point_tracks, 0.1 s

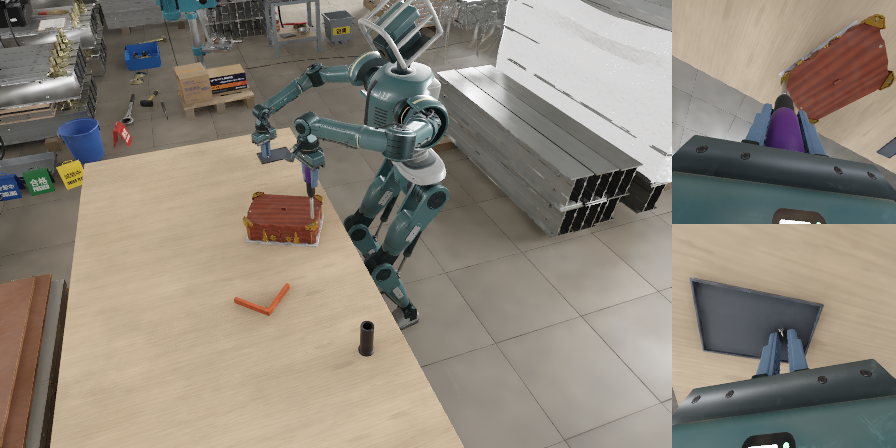R -322 -323 2197, 1 77 64, -69 47 -55, 12. L -84 -142 1561, 2 76 65, -60 -51 61, 34. Base. Camera 1185, -2 -76 -65
0: (262.6, 130.0, 2.119)
1: (268.0, 151.8, 2.205)
2: (262.7, 154.4, 2.188)
10: (307.6, 148.3, 1.483)
11: (304.9, 176.1, 1.577)
12: (314.3, 183.6, 1.544)
base: (0.000, 0.000, 0.000)

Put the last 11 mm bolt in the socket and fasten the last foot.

0: (262.7, 131.1, 2.123)
1: (267.7, 153.1, 2.208)
2: (263.3, 155.4, 2.193)
10: (307.6, 147.9, 1.482)
11: (307.8, 178.1, 1.566)
12: (311.3, 180.9, 1.554)
